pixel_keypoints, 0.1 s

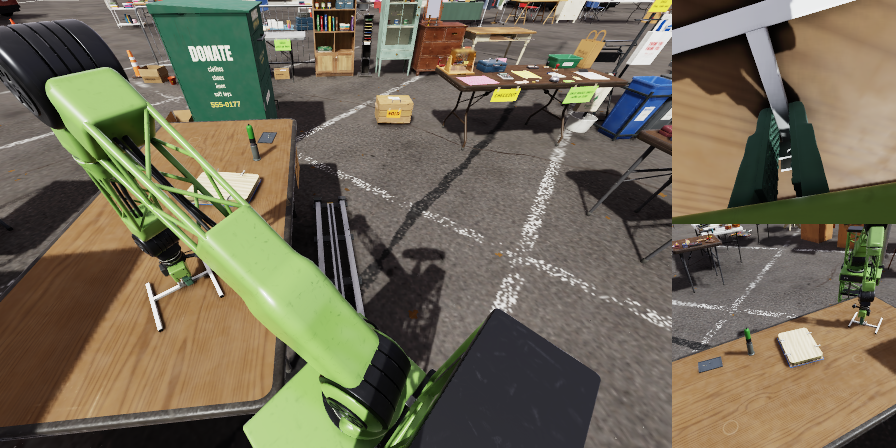R -523 210 910, 0 71 71, 61 56 -56, 11. Base. Camera 790, 0 -71 -71

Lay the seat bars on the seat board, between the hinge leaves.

R339554497353582493355587500
